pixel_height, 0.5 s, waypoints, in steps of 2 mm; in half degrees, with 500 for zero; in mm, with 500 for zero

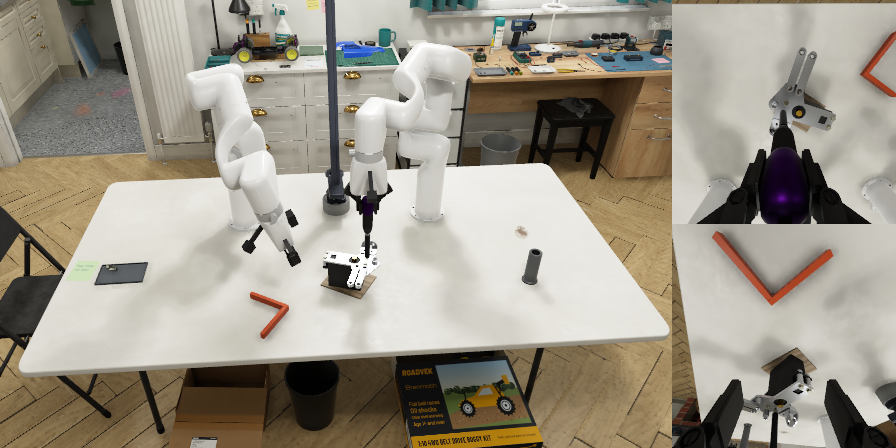R -147 983 1265, 27 96 12, -40 0 92, 80. L 75 881 1340, 0 100 -3, -100 0 -6, 35. Camera 1938, -1 58 82, 100 2 0

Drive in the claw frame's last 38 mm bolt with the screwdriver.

R288250477 L367206524501500500465
